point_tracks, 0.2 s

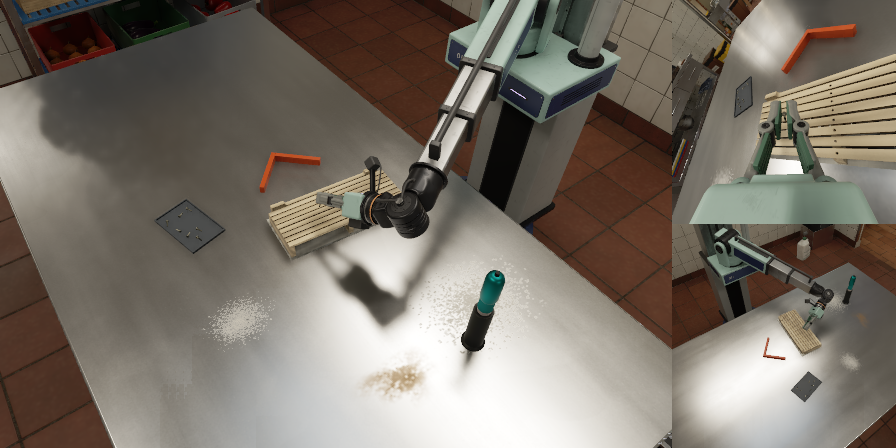R -25 -57 1233, -73 -17 66, 67 0 74, 6. Base. Camera 987, 0 -66 -75
0: (364.8, 206.0, 1.154)
1: (319.8, 197.5, 1.224)
2: (327.8, 197.9, 1.243)
base: (0.000, 0.000, 0.000)

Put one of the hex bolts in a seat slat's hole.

0: (384.5, 209.4, 1.165)
1: (336.0, 199.3, 1.223)
2: (341.2, 196.1, 1.238)
